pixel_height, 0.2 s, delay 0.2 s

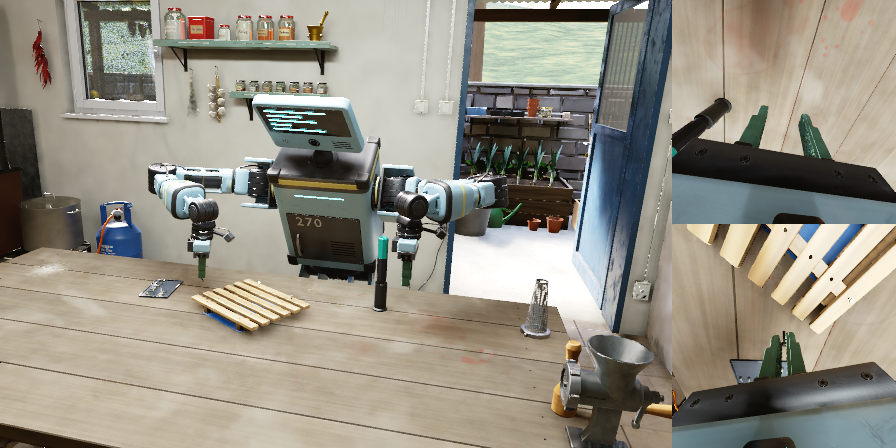R -411 599 1568, -7 100 5, 16 6 -99, 8. L 210 519 1358, 0 100 0, -24 0 -97, 44. Base. Camera 691, 1 26 97, 100 -3 0

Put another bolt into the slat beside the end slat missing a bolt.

R212277092496500533492 L406277172500500500500 B500500500
